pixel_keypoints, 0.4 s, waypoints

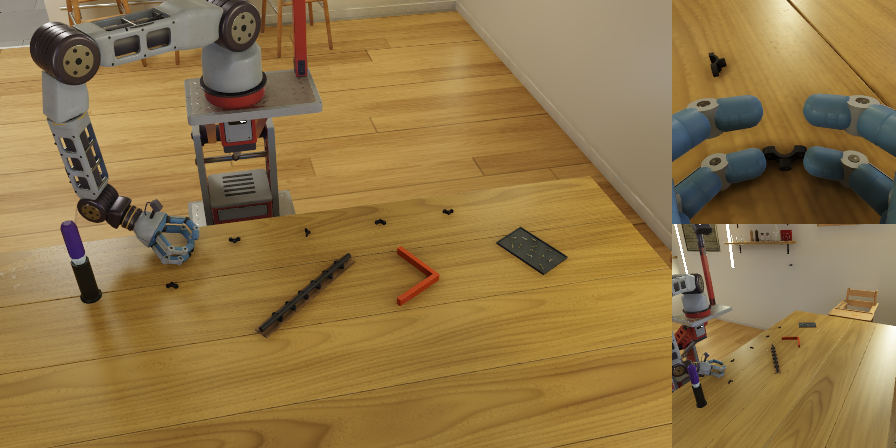R -351 59 1640, 88 45 17, -18 63 -75, 22, tips 18 -19 131, 18 19 131, -18 20 131, -18 -20 131. Base. Camera 1125, 1 -76 -64

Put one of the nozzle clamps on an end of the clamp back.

R310482484359508484353524484t500500500i500500500m500497499r500503499
